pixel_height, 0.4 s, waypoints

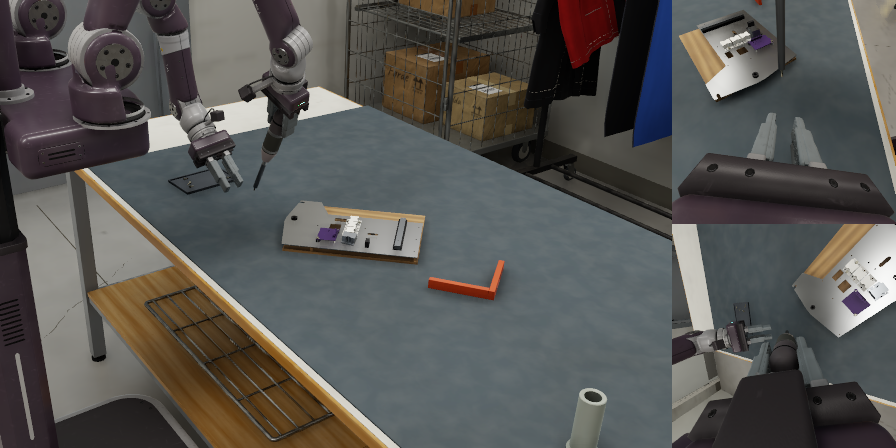R -101 580 1608, -12 86 49, 67 44 -60, 36. L -223 769 1722, 53 64 -56, -79 14 -59, 24. Base. Camera 845, 1 45 89, 100 -2 0

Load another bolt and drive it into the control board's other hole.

R312124264479512485491 L229176075540537481500 B500500500
